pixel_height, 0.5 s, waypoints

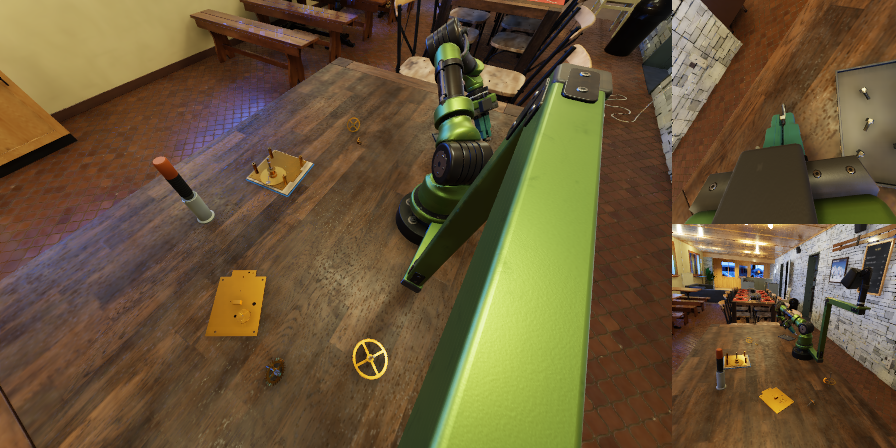R 537 497 715, 36 69 -62, -93 28 -23, 6. Camera 534, 0 83 55, 100 0 0

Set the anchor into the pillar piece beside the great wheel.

R490105131500489509494
